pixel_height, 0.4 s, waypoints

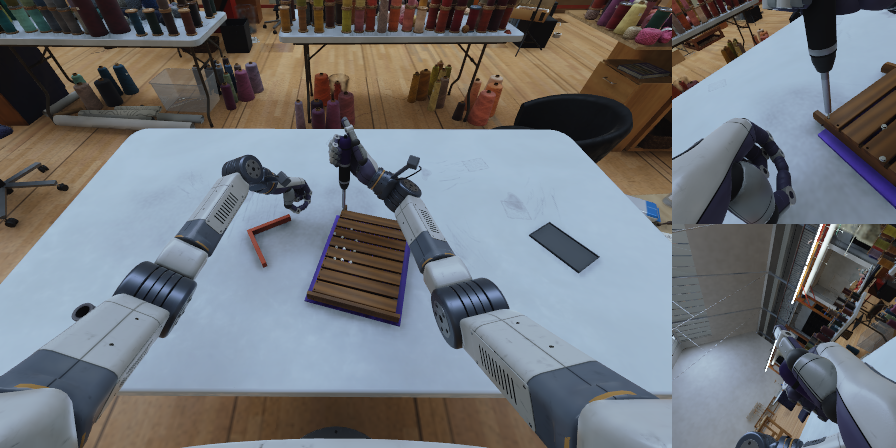R -28 390 566, -94 -29 -19, -13 -22 97, 0, tips 65 97 78, 21 42 83, 5 41 79, -12 39 75, -29 45 71. L -92 594 565, 30 94 -17, -50 0 -87, 0, tips 18 -41 106, 20 -52 107, 7 -45 62, -10 -43 56, -22 -42 51. Base. Head 0 49. Camera 648, 0 76 65, 100 0 0

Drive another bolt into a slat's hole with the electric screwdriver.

R323148258500500500500t499499502i500499496m500500494r501501494l500500498 L303209054t501495497i500505498m500500500r500500500l500500500 B500500500 E501500
